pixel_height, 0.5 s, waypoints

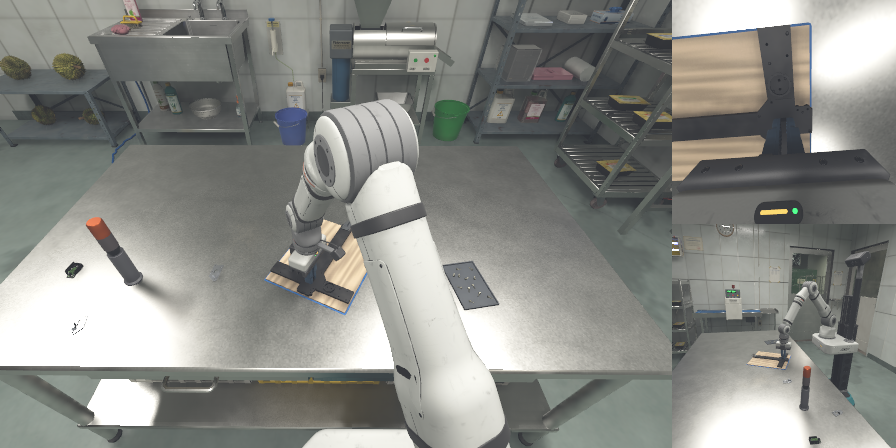R -68 696 533, 0 100 0, -44 0 -90, 7. Base. Head 0 43. Camera 731, 0 69 73, 100 0 0

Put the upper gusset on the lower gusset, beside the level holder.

R310276034500499500515
